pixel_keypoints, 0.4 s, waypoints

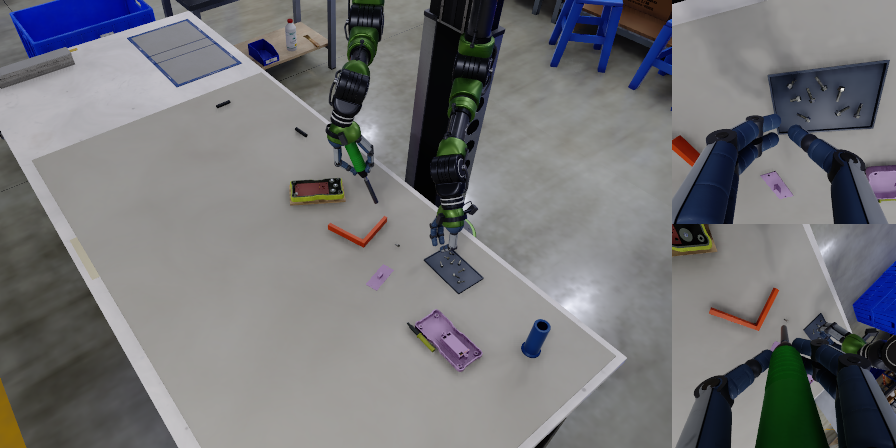R 66 -154 1509, 41 75 53, 91 -31 -26, 19, tips 0 -19 144, 12 17 145, -12 19 146. L 298 57 1558, -9 67 74, 37 71 -60, 8, tips 0 13 146, 12 -12 147, -12 -12 147. Base. Camera 1995, 0 -69 -73

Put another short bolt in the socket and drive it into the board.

R506361500518417498528412501t500529485i500480491m500475489 L612500519610549515603536519t500500500i500500500m500500501 B500500500
